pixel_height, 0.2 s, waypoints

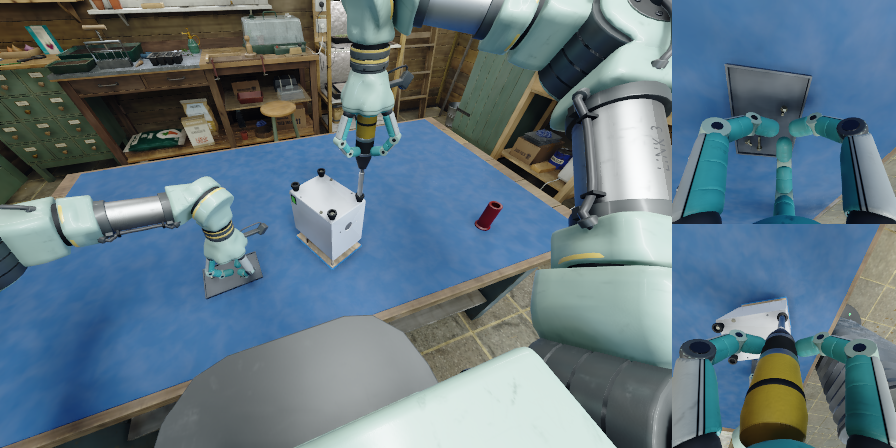R 56 249 434, 3 100 3, 7 3 -100, 30, tips 0 -30 134, 20 10 133, -15 9 131. L -261 535 329, -5 100 -4, 89 3 -45, 13, tips 0 15 133, 13 -8 133, -13 -7 133. Base. Head -19 47. Camera 571, 0 73 68, 100 0 0

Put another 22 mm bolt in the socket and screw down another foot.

R362152322500500500485t500515492i481486484m516490486 L236270037500500500501t500500500i501500500m501500499 B500500500 E501500
